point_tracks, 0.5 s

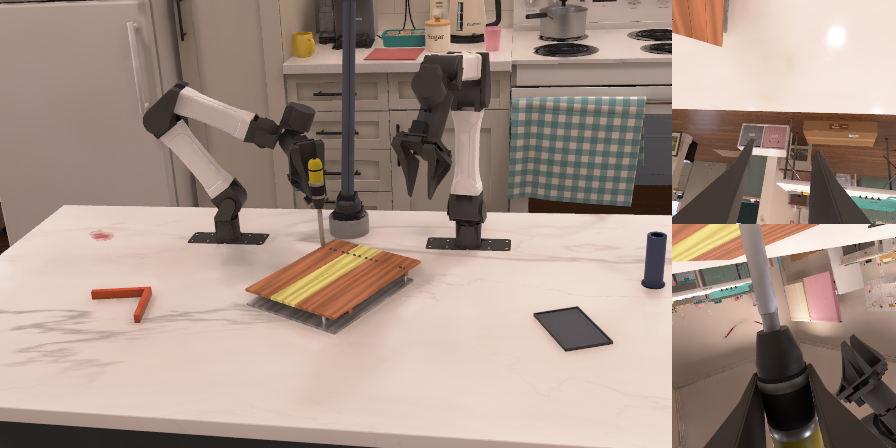R -43 -71 2030, 35 50 -79, 94 -21 29, 32. L 166 -62 1750, -29 93 -21, 85 15 -50, 40. Camera 1634, -6 -92 -38
0: (299.2, 168.0, 2.125)
1: (305.4, 194.1, 2.023)
2: (326.8, 189.7, 2.038)
10: (436.2, 135.3, 1.776)
11: (433.9, 193.4, 1.736)
12: (406.3, 189.3, 1.765)

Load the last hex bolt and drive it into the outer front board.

0: (299.2, 168.4, 2.126)
1: (306.3, 194.4, 2.024)
2: (326.0, 190.3, 2.037)
10: (436.2, 135.4, 1.776)
11: (433.8, 193.4, 1.736)
12: (406.3, 189.4, 1.765)
